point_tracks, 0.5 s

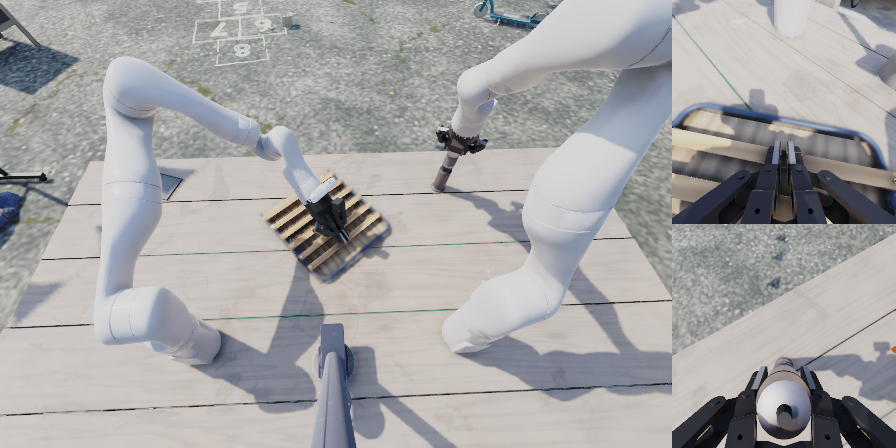R 351 -223 874, 20 16 97, 88 40 -25, 38. L 16 32 875, 55 78 30, -62 62 -48, 6. Camera 811, 0 -52 -85
0: (464.3, 127.2, 0.758)
1: (445.7, 143.2, 0.882)
2: (465.1, 149.9, 0.867)
10: (317.0, 201.1, 0.839)
11: (337.7, 236.9, 0.869)
12: (343.2, 231.1, 0.881)

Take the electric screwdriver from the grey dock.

0: (464.4, 127.0, 0.758)
1: (447.4, 143.5, 0.879)
2: (463.5, 149.1, 0.868)
10: (316.9, 202.0, 0.844)
11: (337.1, 237.9, 0.874)
12: (343.0, 231.7, 0.887)
